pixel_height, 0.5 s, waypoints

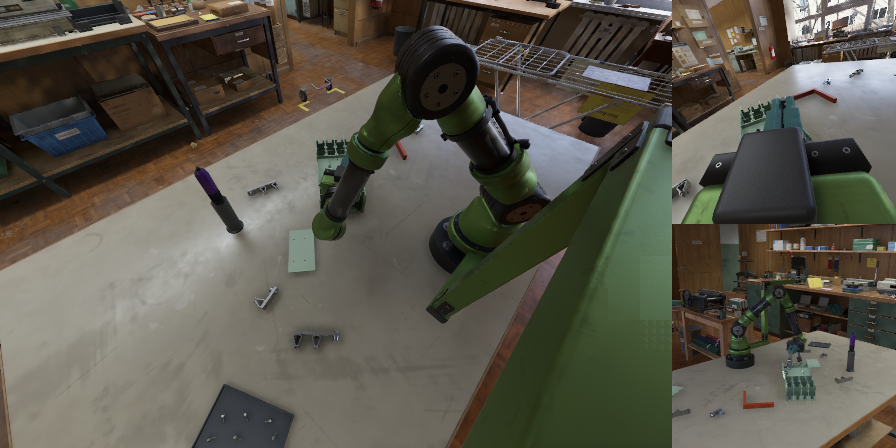R 39 385 486, 24 -4 97, 97 0 -24, 7. Camera 536, 0 81 58, 100 0 0

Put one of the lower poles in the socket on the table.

R348105253438497503493
